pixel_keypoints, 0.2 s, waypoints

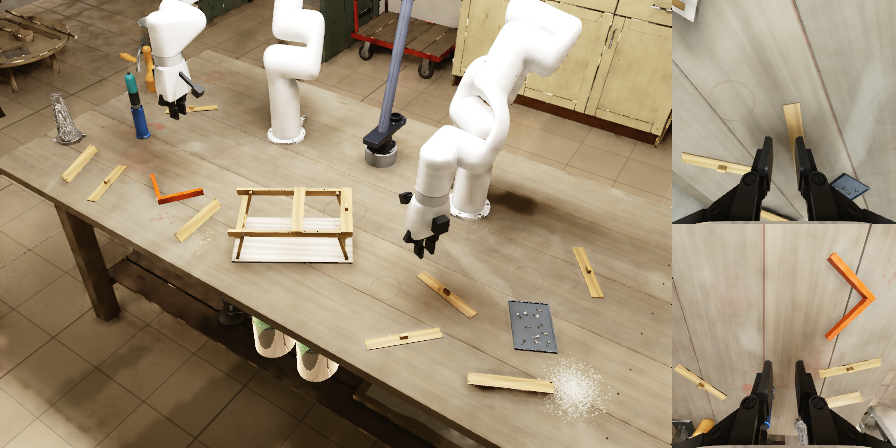R -463 -337 1803, -1 76 65, -50 56 -66, 24. L 213 52 1481, 0 75 66, 88 -31 37, 24. Camera 1126, 0 -76 -65

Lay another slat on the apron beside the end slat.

R335271500 L607497497609548498596559496
